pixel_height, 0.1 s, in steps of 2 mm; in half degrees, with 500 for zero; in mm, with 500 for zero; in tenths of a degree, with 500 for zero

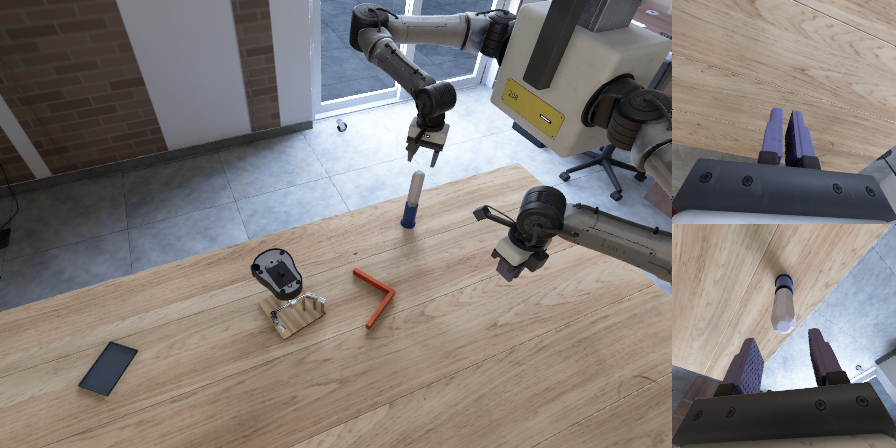R 247 677 875, 0 100 1, -93 0 37, 52. L 374 681 503, 0 100 0, 86 0 51, 8. Base. Camera 1701, 1 73 68, 100 -2 0

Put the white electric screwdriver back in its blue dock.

done
